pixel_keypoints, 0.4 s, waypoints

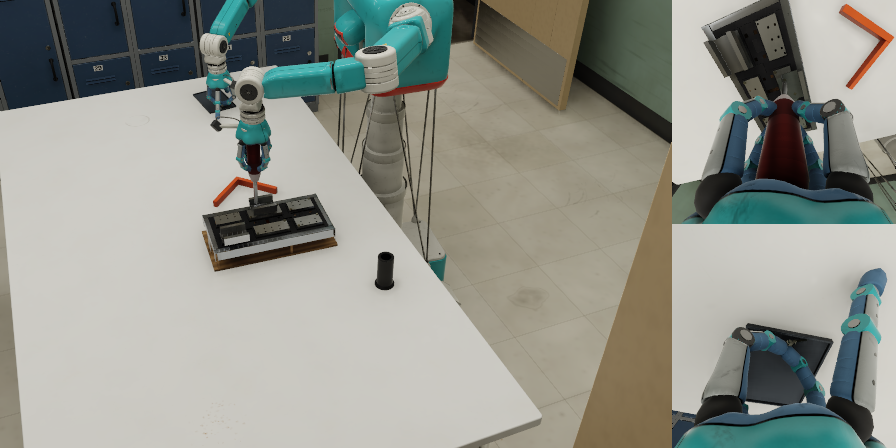R -377 -395 2509, 4 79 61, -100 0 7, 0, tips 0 -5 111, 90 0 114, 0 5 111, -90 0 113. L -200 -148 1855, -3 80 60, -72 -44 54, 26, tips 0 20 122, 19 0 122, 0 -19 122, -19 0 122. Base. Camera 1233, 1 -79 -61

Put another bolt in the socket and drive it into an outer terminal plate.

R382272499t500502498i503500497m500495497r500500500 L417345500414405498423413502t500471480i462503469m501538469r537503471 B500500500
